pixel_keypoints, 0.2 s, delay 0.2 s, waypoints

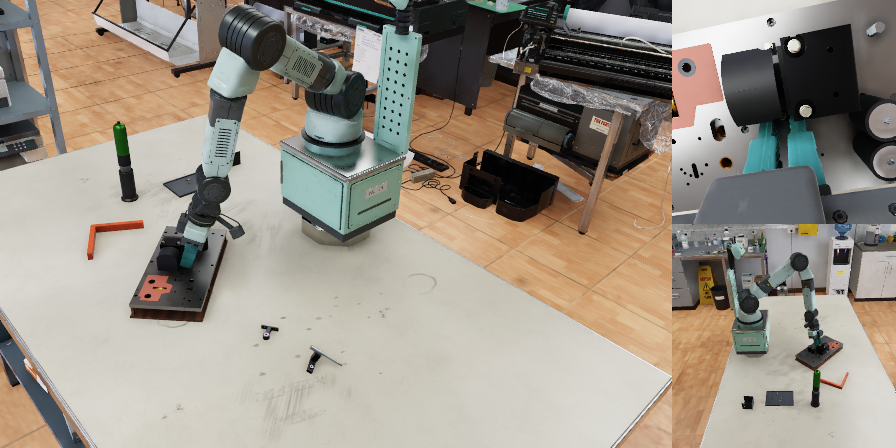R -347 84 1457, -36 78 52, 3 -54 84, 12. Camera 933, 5 -84 -54

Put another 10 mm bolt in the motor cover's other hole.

R365490499351558497355543501
